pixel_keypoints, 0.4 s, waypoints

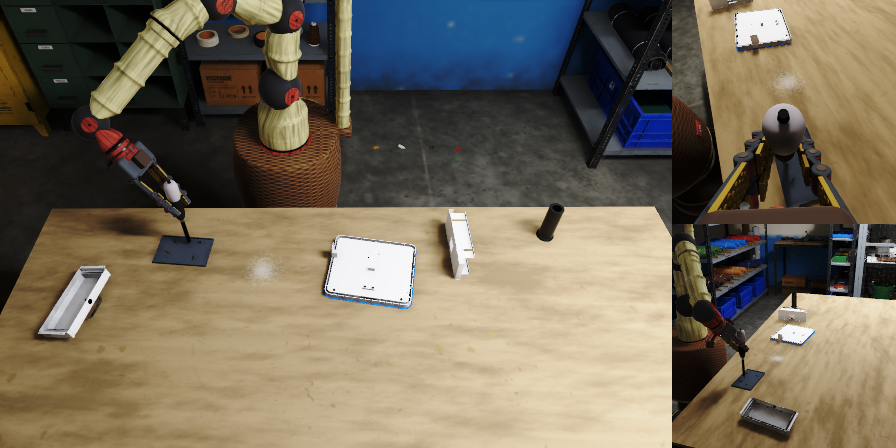R -410 -50 1345, 59 68 44, -33 70 -63, 29. Base. Camera 1893, 0 -66 -75

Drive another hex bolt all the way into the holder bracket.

R306421502343467495339476509
